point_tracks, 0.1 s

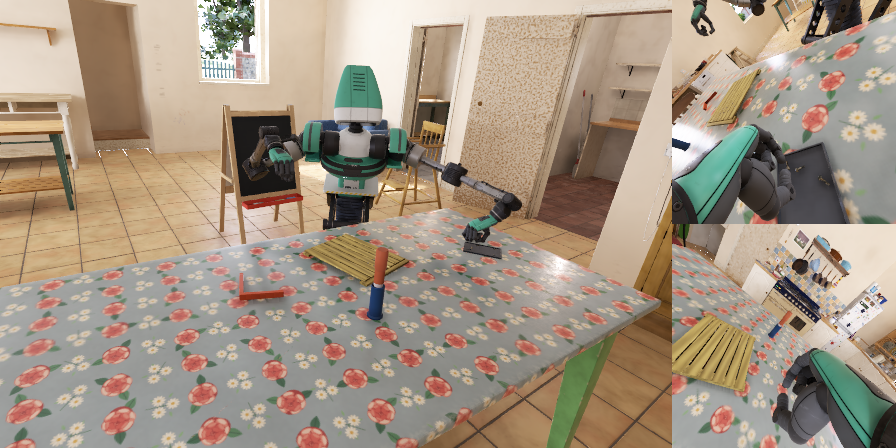R -182 -157 1440, 7 98 17, 52 11 -85, 1, tips 18 35 106, 18 59 108, 6 44 74, -10 40 66, -21 39 59. L 566 80 1557, -6 92 38, 99 9 -6, 2, tips 18 -35 106, 18 -60 108, 6 -43 74, -10 -40 66, -21 -39 60. Base. Camera 1424, 6 -92 -38
0: (284.0, 149.5, 1.419)
1: (285.9, 181.5, 1.449)
2: (288.2, 181.6, 1.431)
3: (0.018, 0.035, 0.106)
4: (0.018, 0.059, 0.108)
5: (0.006, 0.044, 0.074)
6: (-0.010, 0.040, 0.066)
7: (-0.021, 0.039, 0.059)
10: (478.7, 215.2, 1.511)
11: (475.4, 242.6, 1.556)
12: (470.0, 242.2, 1.558)
13: (0.018, -0.035, 0.106)
14: (0.018, -0.060, 0.108)
15: (0.006, -0.043, 0.074)
16: (-0.010, -0.040, 0.066)
17: (-0.021, -0.039, 0.060)
base: (0.000, 0.000, 0.000)

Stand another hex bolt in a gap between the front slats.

3: (0.018, 0.034, 0.106)
6: (-0.010, 0.041, 0.065)
10: (478.6, 215.6, 1.513)
11: (475.2, 242.9, 1.558)
12: (469.9, 242.5, 1.559)
14: (0.018, -0.059, 0.107)
